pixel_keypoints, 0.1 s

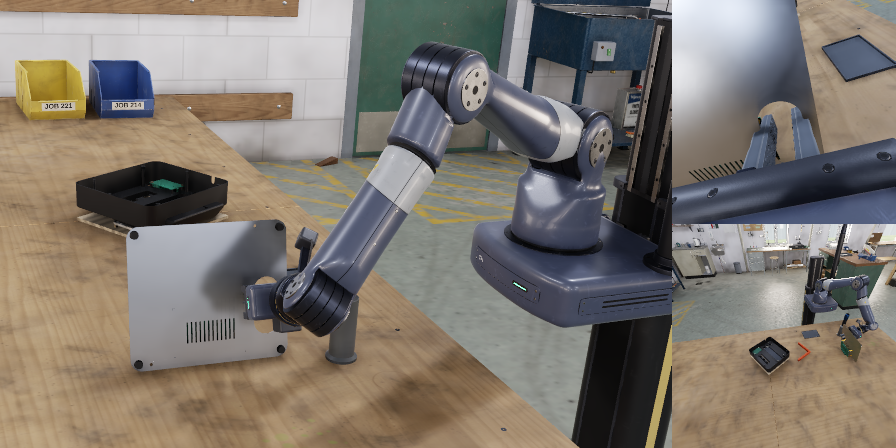R -106 108 1402, -37 4 93, 93 -7 37, 19. Base. Camera 664, 8 -94 -33

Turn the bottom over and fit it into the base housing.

R455604498411603496447598500 B500500500
